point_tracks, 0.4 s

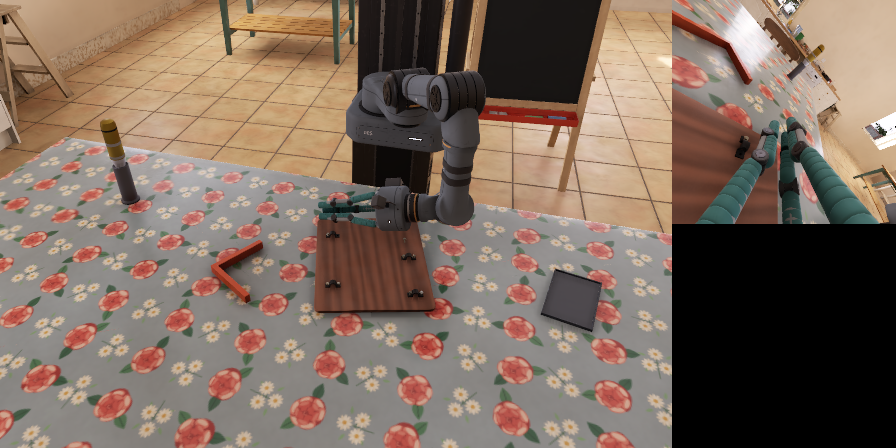R -25 -32 1212, -93 1 38, -23 -82 -53, 15. Base. Camera 766, -1 -80 -60
0: (372.9, 208.2, 1.166)
1: (326.1, 215.4, 1.221)
2: (322.6, 203.3, 1.202)
base: (0.000, 0.000, 0.000)

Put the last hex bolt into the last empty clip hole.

0: (379.6, 205.2, 1.155)
1: (334.5, 218.3, 1.215)
2: (329.4, 204.1, 1.199)
